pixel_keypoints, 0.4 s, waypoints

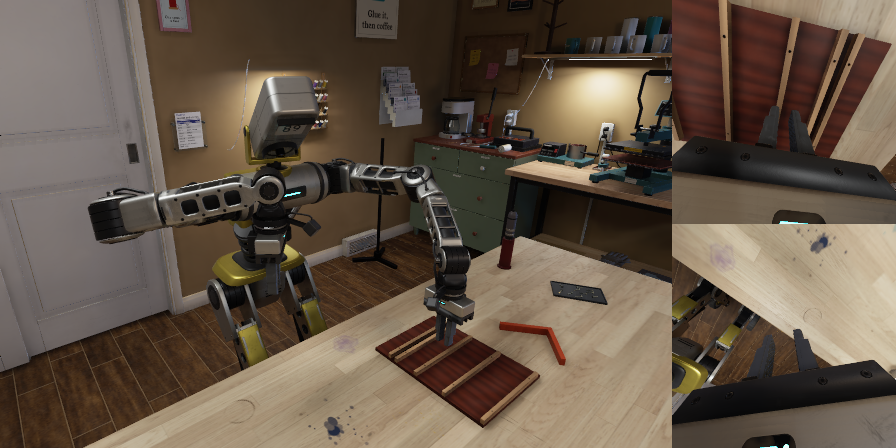R -128 123 857, -1 93 36, 0 36 -93, 27. L 263 276 1012, -1 94 35, -60 -29 75, 15. Base. Camera 679, 0 -93 -36

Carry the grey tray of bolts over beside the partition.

L598517553590576553595586549 B500500500
